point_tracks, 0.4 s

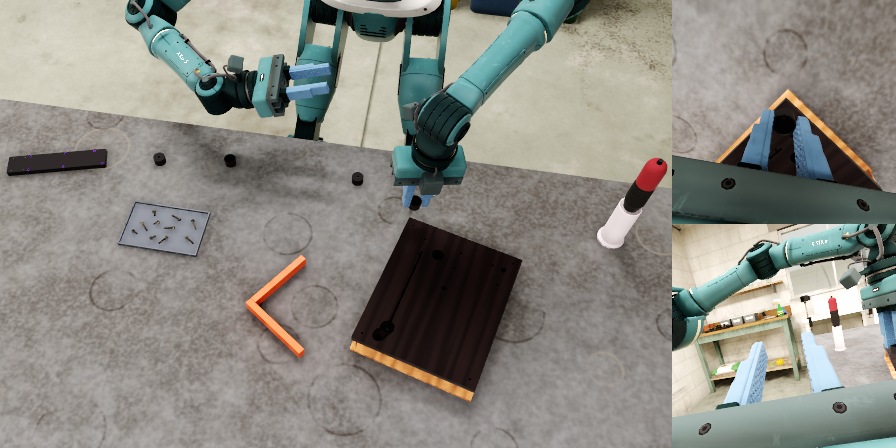R -24 -258 1214, 96 -8 -26, -7 84 -53, 35. L 137 -43 1164, -10 52 85, 99 -3 13, 21. Base. Camera 1830, 0 -54 -84
0: (258.7, 86.9, 1.245)
1: (323.0, 66.8, 1.229)
2: (320.4, 89.4, 1.199)
10: (430.1, 155.4, 1.062)
11: (426.8, 197.5, 1.167)
12: (403.2, 198.1, 1.162)
base: (0.000, 0.000, 0.000)

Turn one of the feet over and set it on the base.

0: (258.7, 86.8, 1.245)
1: (323.0, 66.8, 1.229)
2: (320.4, 89.4, 1.199)
10: (424.9, 176.4, 1.087)
11: (425.1, 215.9, 1.190)
12: (408.7, 217.2, 1.188)
